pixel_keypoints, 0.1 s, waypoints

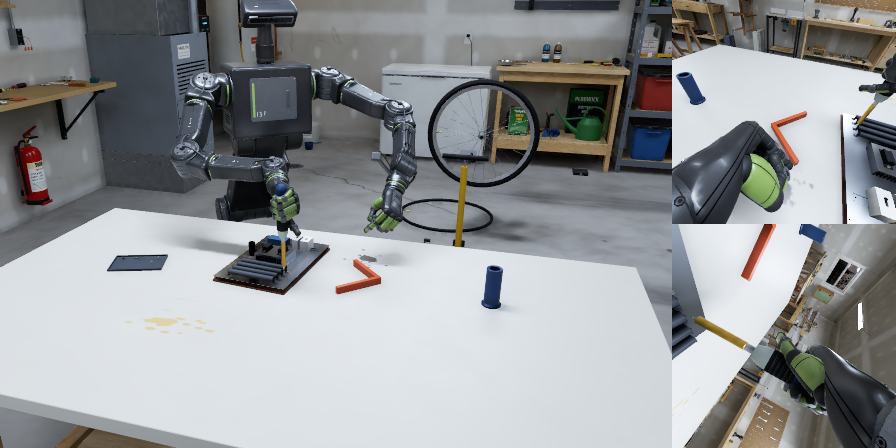R -163 -5 1472, -45 55 -71, 89 21 -40, 0, tips 65 96 78, 21 30 71, 5 29 61, -11 28 56, -27 37 70. L 91 15 1679, -63 75 19, -26 -44 86, 0, tips 21 -44 80, 17 -47 124, 6 -44 74, -10 -40 66, -22 -38 60. Base. Camera 1476, 0 -93 -36

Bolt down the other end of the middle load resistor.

R458461502430496503440500501t500499503i500500498m500502498r500501497l500501498 L558459500t500500500i500500500m500500501r500500499l500500500 B500500500
